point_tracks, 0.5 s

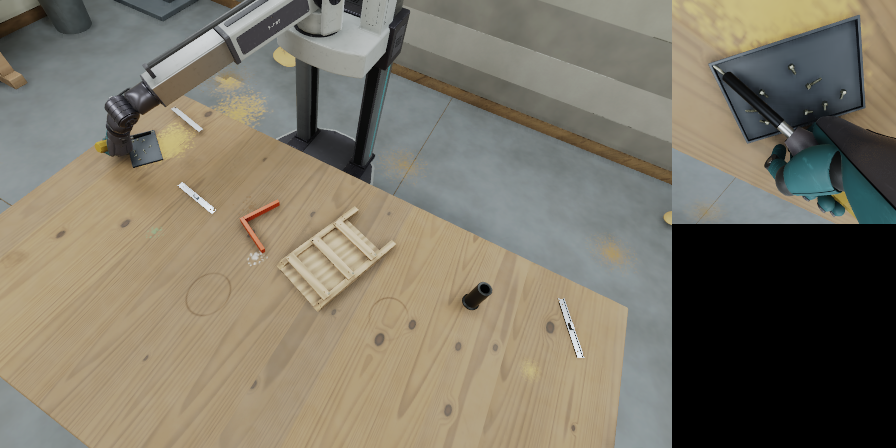R -752 -278 1196, -85 -19 49, 16 79 59, 0, tips 36 65 102, 19 31 74, 5 29 74, -8 26 68, -20 27 68. Base. Camera 943, 7 -54 -84
0: (129.5, 142.3, 1.137)
1: (107.3, 136.7, 1.190)
2: (110.5, 142.3, 1.202)
3: (0.036, 0.065, 0.102)
4: (0.019, 0.031, 0.074)
5: (0.005, 0.029, 0.074)
6: (-0.008, 0.026, 0.068)
7: (-0.020, 0.027, 0.068)
base: (0.000, 0.000, 0.000)

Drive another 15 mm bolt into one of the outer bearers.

0: (129.5, 141.4, 1.136)
1: (107.3, 135.8, 1.189)
2: (110.5, 141.4, 1.201)
3: (0.034, 0.068, 0.100)
4: (0.020, 0.030, 0.067)
6: (-0.008, 0.027, 0.059)
7: (-0.017, 0.027, 0.053)
